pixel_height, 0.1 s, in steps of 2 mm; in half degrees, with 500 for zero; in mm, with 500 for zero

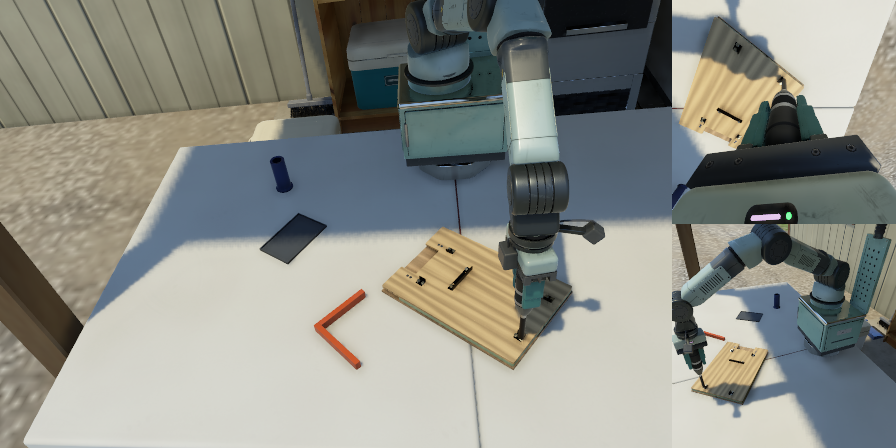R 202 733 586, 1 100 0, 8 0 -100, 36. Camera 1654, -11 67 74, 99 16 0

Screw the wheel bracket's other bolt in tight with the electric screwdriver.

R524290461500500501464
